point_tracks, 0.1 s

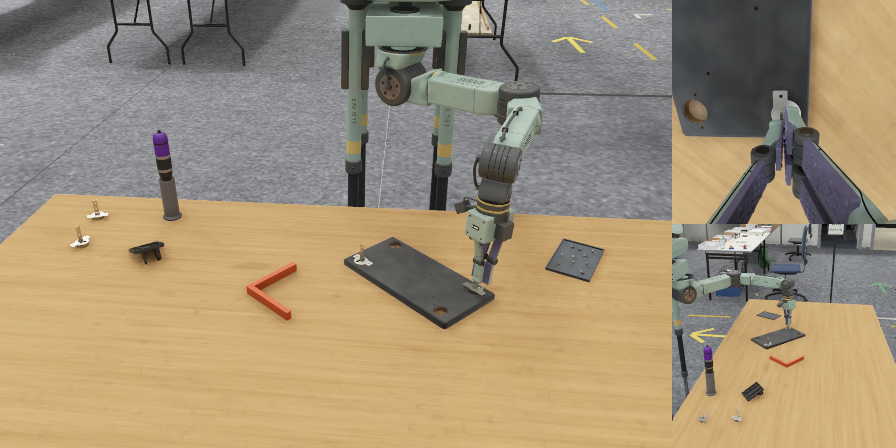R 296 103 1285, -5 89 46, 79 -25 57, 0. Base. Camera 788, -1 -87 -50
0: (488.6, 221.3, 1.230)
1: (476.0, 274.6, 1.280)
2: (482.4, 271.8, 1.291)
base: (0.000, 0.000, 0.000)

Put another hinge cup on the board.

0: (486.3, 222.7, 1.227)
1: (475.7, 275.6, 1.279)
2: (482.1, 272.3, 1.290)
